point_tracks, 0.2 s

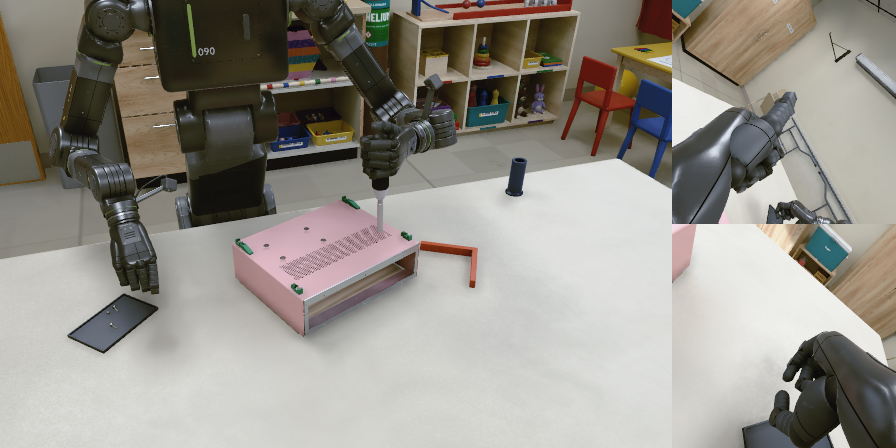R -354 128 1166, 10 88 46, 42 38 -82, 4, tips 17 33 106, 18 61 107, 7 43 74, -10 41 66, -21 39 60. L 21 -144 1079, -99 2 -11, -11 -51 85, 0, tips 66 -95 80, 22 -41 76, 5 -33 69, -11 -31 67, -29 -46 76. Base. Camera 792, 0 -85 -52
0: (137.0, 234.7, 1.111)
1: (151.2, 286.0, 1.176)
2: (153.3, 291.8, 1.157)
3: (0.017, 0.033, 0.106)
4: (0.018, 0.061, 0.107)
5: (0.007, 0.043, 0.074)
6: (-0.010, 0.041, 0.066)
7: (-0.021, 0.039, 0.060)
10: (412.3, 142.2, 1.092)
11: (346.1, 140.6, 1.088)
12: (347.4, 145.0, 1.071)
13: (0.066, -0.095, 0.080)
14: (0.022, -0.041, 0.076)
15: (0.005, -0.033, 0.069)
16: (-0.011, -0.031, 0.067)
17: (-0.029, -0.046, 0.076)
base: (0.000, 0.000, 0.000)

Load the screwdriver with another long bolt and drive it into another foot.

0: (128.0, 238.1, 1.109)
1: (143.0, 289.2, 1.175)
2: (142.9, 295.5, 1.154)
3: (0.018, 0.034, 0.106)
5: (0.007, 0.044, 0.074)
7: (-0.021, 0.039, 0.059)
10: (427.3, 140.8, 1.088)
11: (361.0, 141.1, 1.081)
12: (362.9, 145.7, 1.064)
13: (0.064, -0.096, 0.080)
14: (0.022, -0.041, 0.073)
15: (0.005, -0.036, 0.065)
16: (-0.011, -0.033, 0.065)
17: (-0.029, -0.046, 0.075)
